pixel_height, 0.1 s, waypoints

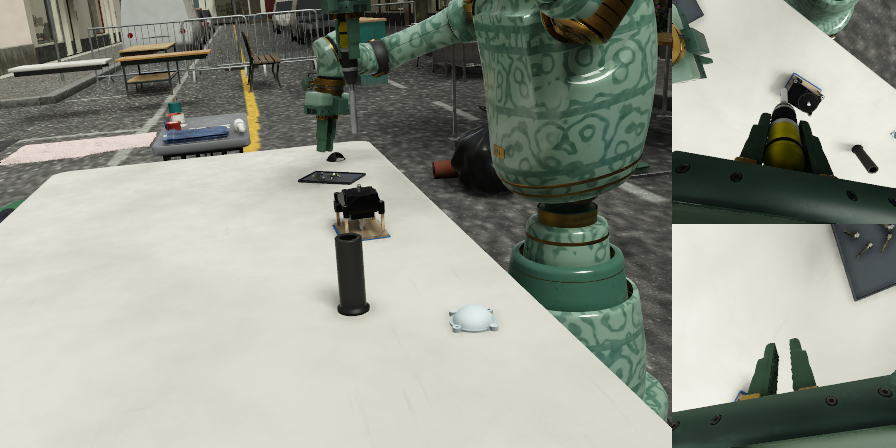R -49 308 1539, -16 99 -5, 61 14 78, 15. L 18 92 1356, 0 100 -1, 46 -1 -89, 31. Base. Camera 428, -2 31 95, 100 8 0

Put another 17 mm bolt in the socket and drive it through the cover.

R319145111487568501496 L347050338500499501490 B500501500
